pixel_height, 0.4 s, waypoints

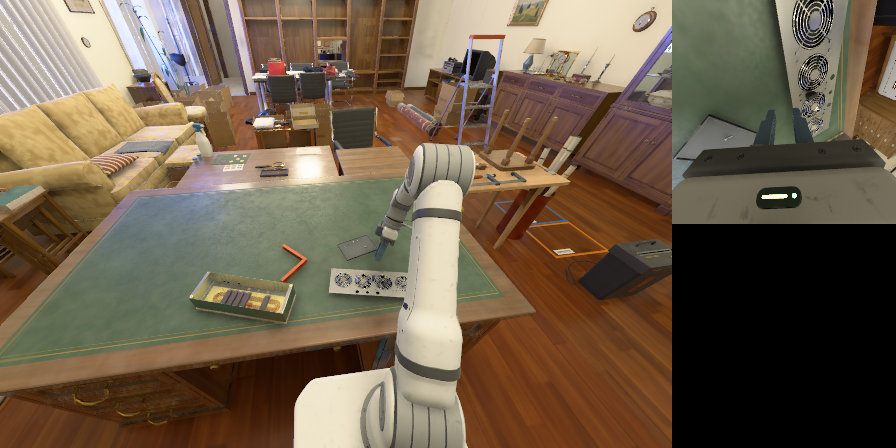R 158 644 547, -32 87 -38, -16 -44 -88, 23. Base. Camera 709, 0 66 75, 100 0 0

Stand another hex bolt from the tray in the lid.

R372250062525446506500 B500500500
